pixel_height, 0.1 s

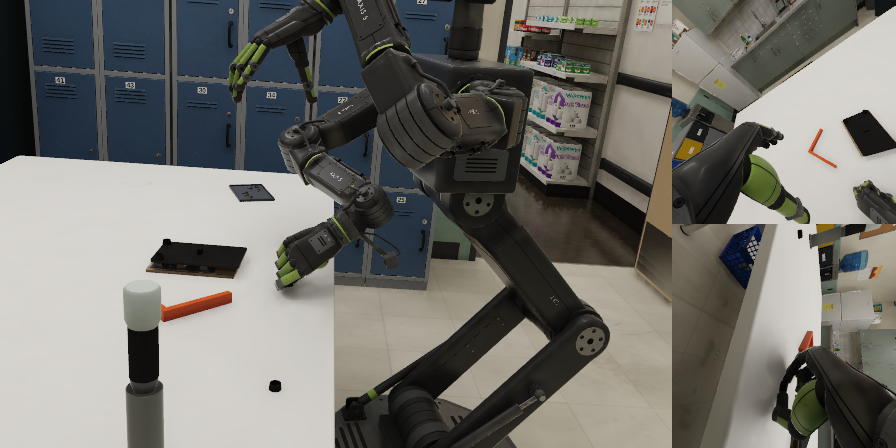R -62 503 1141, -55 75 36, -54 0 -84, 5, tips 18 33 106, 18 62 107, 7 45 63, -10 43 56, -21 42 51. L -87 138 1042, 0 100 0, 98 0 21, 96, tips 15 12 123, 21 -106 124, 4 -106 125, -13 -107 122, -28 -104 102. Base. Camera 507, 2 31 95, 100 -7 0

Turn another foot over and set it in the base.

R284282006490500485495t500503499i500496499m500500500r500500500l500500500 L274094368500500500500 B500500500
